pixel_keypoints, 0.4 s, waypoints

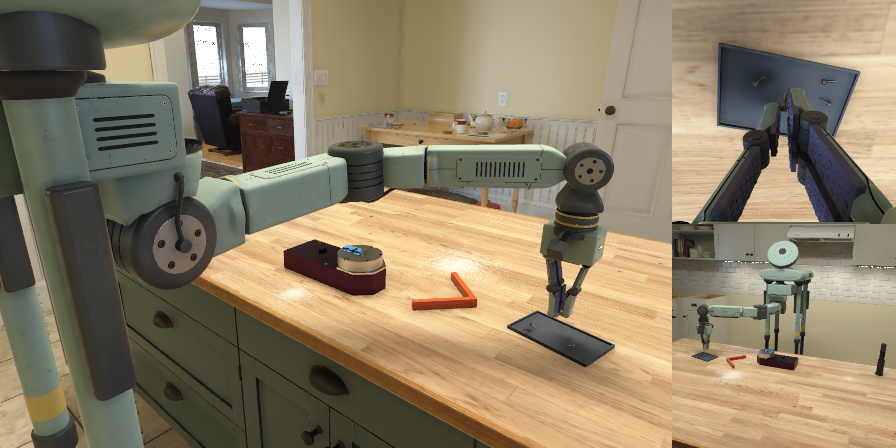R 394 142 801, 2 95 32, -71 -22 67, 6. Base. Camera 1222, -1 -95 -32

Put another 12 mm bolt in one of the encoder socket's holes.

R711476515707573521695572506 B500500500
